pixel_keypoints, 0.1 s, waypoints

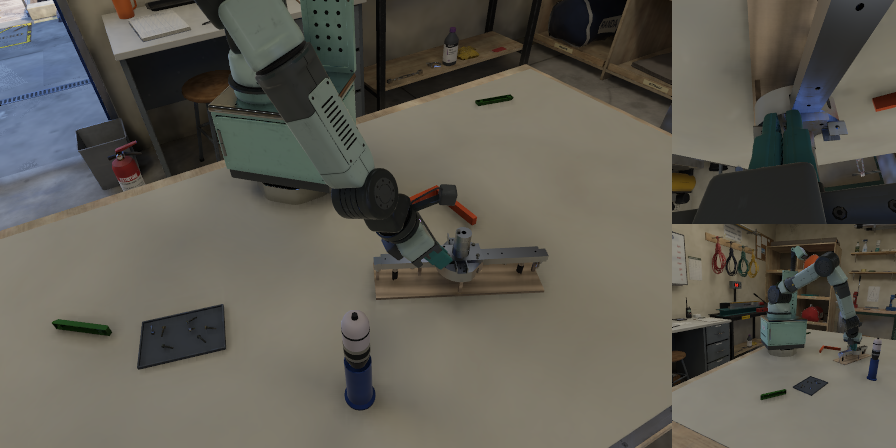R 182 58 785, 63 45 63, -26 -64 72, 6. Camera 670, -7 -73 -68

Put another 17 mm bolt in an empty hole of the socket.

R566502501605555504600543498
